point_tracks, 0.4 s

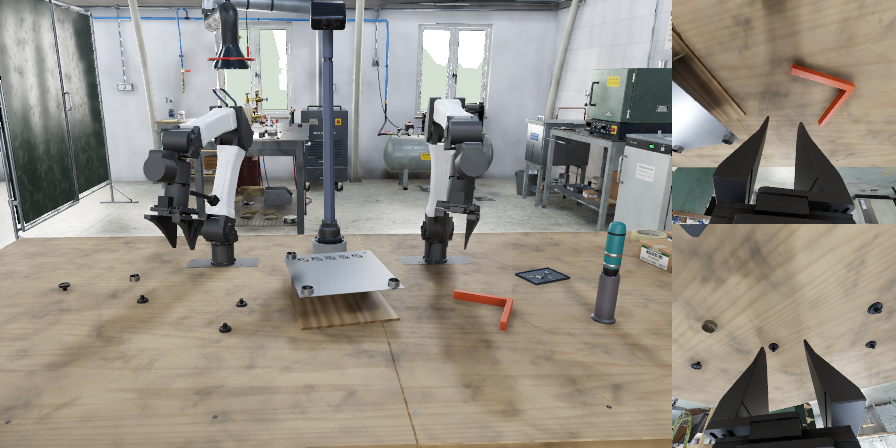R -371 50 1267, -9 100 2, 94 9 -33, 50. L 274 44 1180, -11 99 3, 94 11 -32, 38. Camera 502, 0 -96 -27
0: (187.0, 194.3, 1.265)
1: (170.7, 241.8, 1.278)
2: (194.8, 244.9, 1.255)
10: (461.6, 189.8, 1.177)
11: (468.5, 243.9, 1.171)
12: (442.6, 240.8, 1.190)

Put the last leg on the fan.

0: (158.9, 203.6, 1.284)
1: (143.1, 248.9, 1.307)
2: (161.6, 254.0, 1.271)
10: (461.6, 189.7, 1.177)
11: (468.4, 243.9, 1.171)
12: (442.7, 240.8, 1.189)
